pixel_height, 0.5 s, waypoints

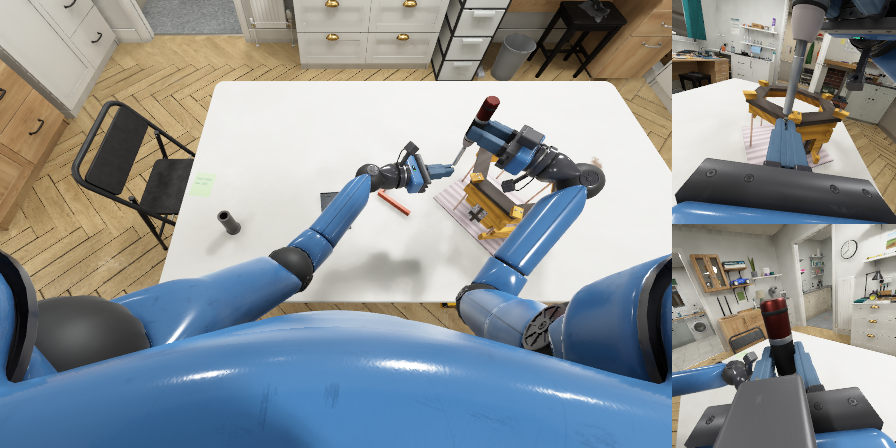R 318 452 456, -77 -1 63, 63 0 77, 30. L 305 605 456, 98 10 18, 18 0 -98, 2. Base. Head 0 64. Camera 826, 0 90 44, 100 0 0

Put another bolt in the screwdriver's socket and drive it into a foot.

R477127375500500500470 L447168229500500500498 B500500500 E501500
